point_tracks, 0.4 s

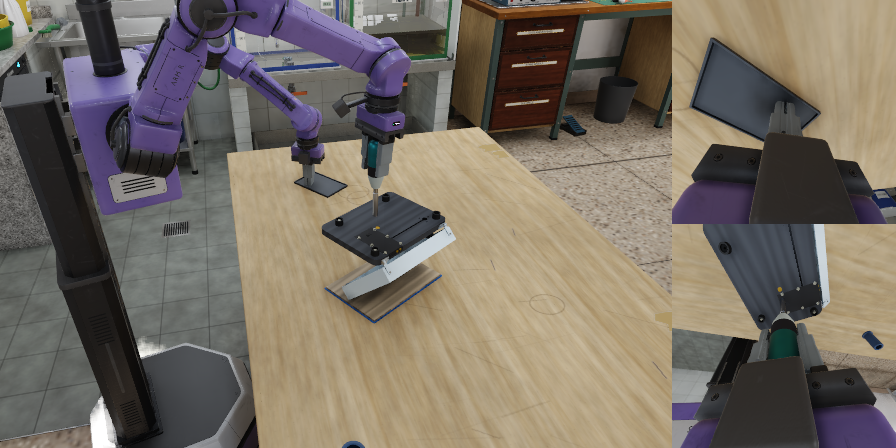R 80 -119 1094, -6 86 50, 58 44 -69, 35. L -86 -141 1705, 1 84 55, -96 -14 24, 2. Base. Camera 827, -1 -84 -55
0: (379.9, 108.9, 1.034)
1: (365.8, 160.6, 1.113)
2: (382.7, 170.4, 1.075)
10: (306.6, 144.9, 1.640)
11: (305.0, 178.8, 1.708)
12: (311.4, 179.6, 1.703)
base: (0.000, 0.000, 0.000)

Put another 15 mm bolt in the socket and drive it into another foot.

0: (366.4, 100.5, 1.056)
1: (358.6, 154.7, 1.123)
2: (364.6, 158.2, 1.109)
10: (306.2, 139.2, 1.627)
11: (304.6, 173.7, 1.694)
12: (310.8, 174.4, 1.690)
